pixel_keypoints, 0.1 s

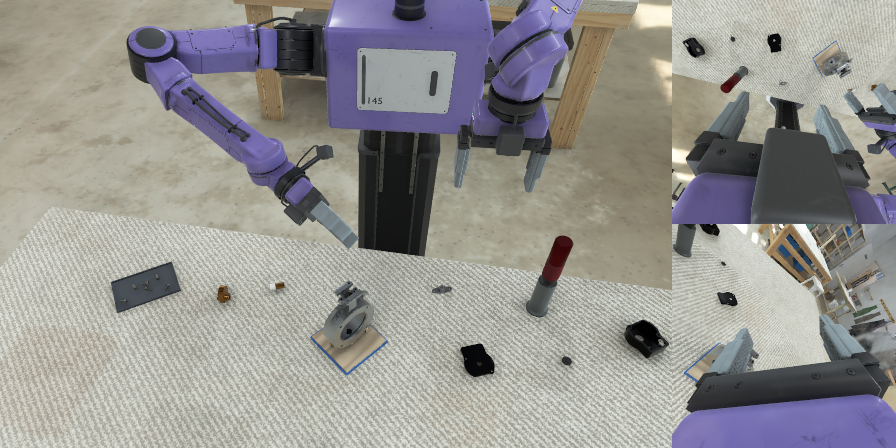R 18 21 962, 72 66 -22, -14 -16 -98, 94. L 239 -69 808, 2 70 72, -99 -8 10, 94. Camera 1008, -3 -70 -72

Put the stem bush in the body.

R468456533519504564523510570 L673330500
